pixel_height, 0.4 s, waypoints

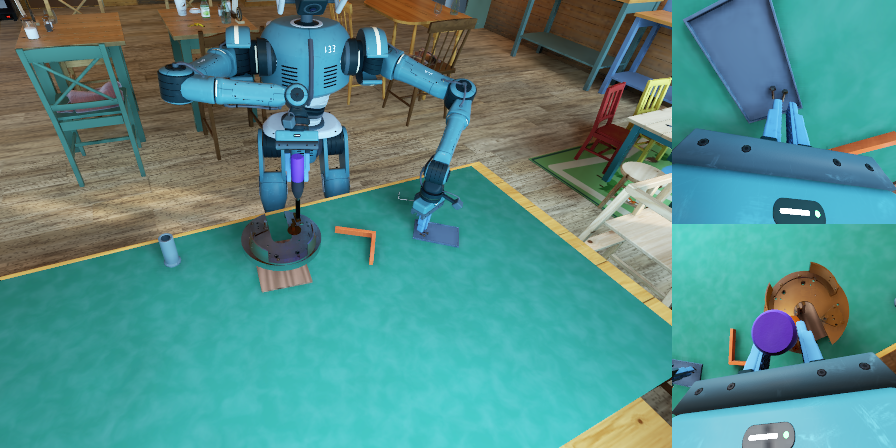R -67 614 881, 5 82 -58, -100 0 -8, 35. L 327 837 958, 0 100 0, -71 0 -71, 8. Base. Camera 876, 4 66 75, 100 -6 0

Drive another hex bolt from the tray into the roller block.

R296177259500500500466 L420231016500499500501
